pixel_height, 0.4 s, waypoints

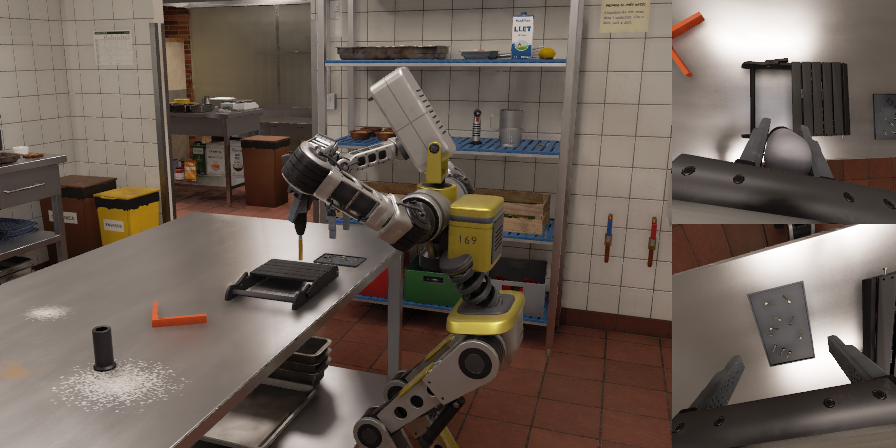R 8 550 2128, 0 100 0, -38 0 -93, 105. L -106 421 1787, -35 91 24, 57 1 82, 34. Base. Camera 653, 0 24 97, 100 1 0

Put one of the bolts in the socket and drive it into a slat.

R338230102500500500500 L326209216500498499490 B500500500
